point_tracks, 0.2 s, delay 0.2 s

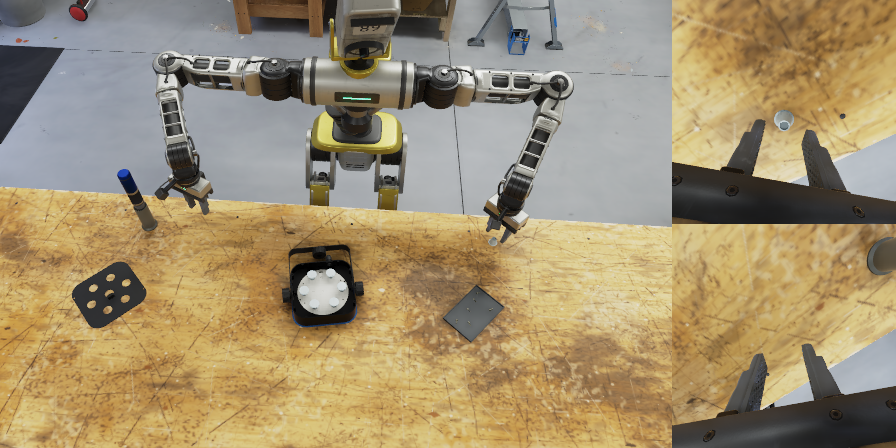R -395 -49 1442, 1 59 80, -87 -39 30, 40. L 468 27 1458, 0 59 81, -65 -61 45, 42. Base. Camera 1245, 0 -59 -81
0: (187.4, 178.2, 1.346)
1: (205.9, 209.9, 1.433)
2: (189.6, 202.0, 1.451)
10: (507.3, 206.8, 1.361)
11: (487.6, 225.7, 1.471)
12: (504.4, 238.8, 1.444)
base: (0.000, 0.000, 0.000)

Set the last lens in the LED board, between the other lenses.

0: (187.5, 178.2, 1.346)
1: (205.9, 209.9, 1.433)
2: (189.6, 202.0, 1.451)
10: (506.0, 209.3, 1.370)
11: (486.7, 227.9, 1.481)
12: (503.4, 240.9, 1.453)
